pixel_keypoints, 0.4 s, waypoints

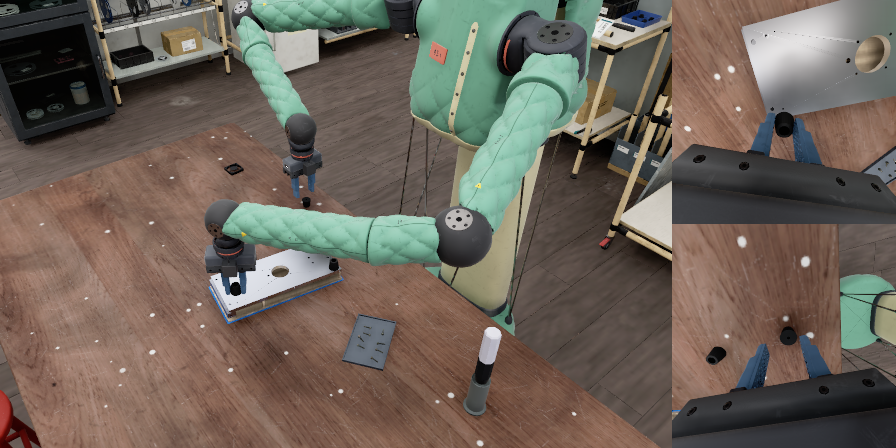R -97 -102 1740, 0 79 61, 79 -37 48, 44. L -239 153 1370, 0 78 62, 100 -4 4, 26. Base. Camera 1061, 0 -78 -62

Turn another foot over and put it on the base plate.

R467401503459457504476446503 L394538501408594501392595501 B500500500
